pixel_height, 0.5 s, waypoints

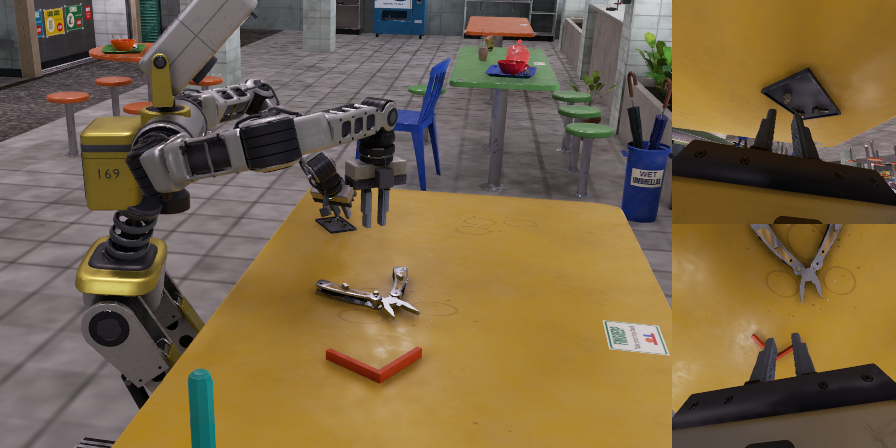R 82 505 1432, 0 100 0, 91 0 42, 22. L 28 698 2038, 28 77 57, -90 0 43, 23. Base. Camera 747, 0 34 94, 100 -1 0

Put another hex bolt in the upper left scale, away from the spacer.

R373219242500500500500 L342221020500499500500 B500500500
